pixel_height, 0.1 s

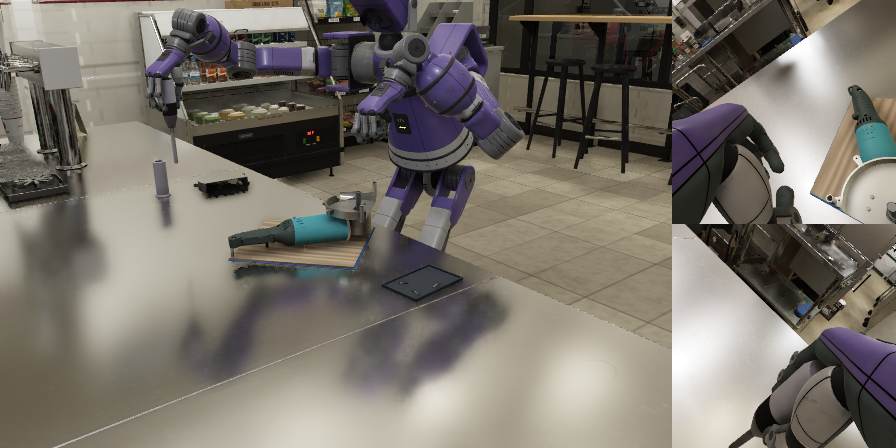R -432 251 1592, 1 100 0, -63 0 -78, 29, tips 15 23 124, 24 67 125, 6 68 125, -10 43 55. L 73 314 1370, 0 100 0, 76 0 65, 7, tips 17 -31 106, 18 -63 108, 6 -44 74, -10 -40 66. Base. Camera 572, -1 34 94, 100 2 0

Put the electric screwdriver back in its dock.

R166103323500500501485t503530490i498484495m500488496 L371144257500500500501t500500500i500500500m500500499r500500500 B500500500
